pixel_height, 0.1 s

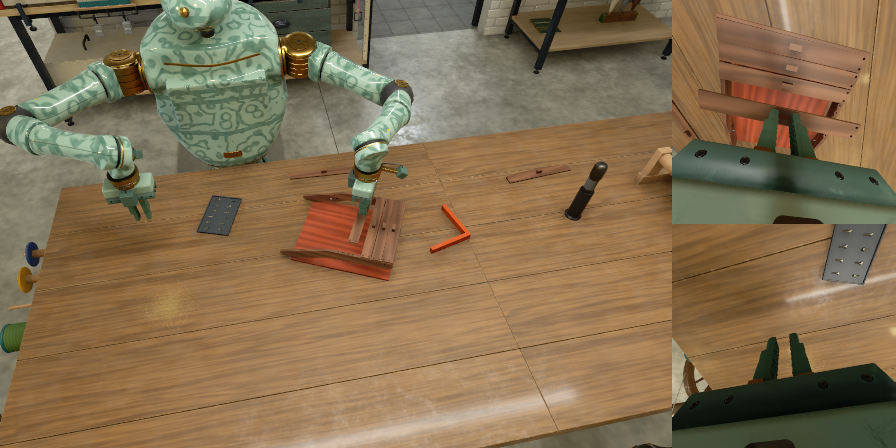R -497 906 791, 1 100 -1, 98 -1 19, 17. L 77 922 832, -1 100 0, -27 0 -96, 17. Base. Camera 1068, 0 77 64, 100 0 0

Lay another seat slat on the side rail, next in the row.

R142214162 L364210131500498499483 B500500500
